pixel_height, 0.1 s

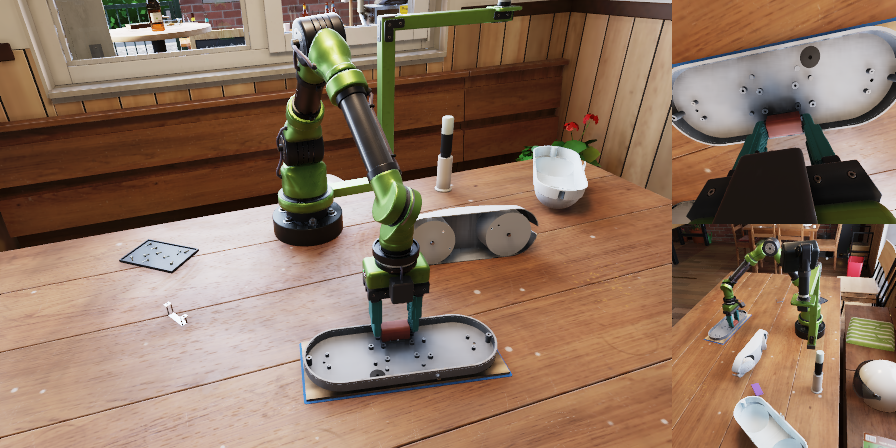R 73 513 580, 1 100 1, -99 1 -13, 52. Camera 556, -2 49 87, 100 5 0

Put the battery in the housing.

R394322043500500500525
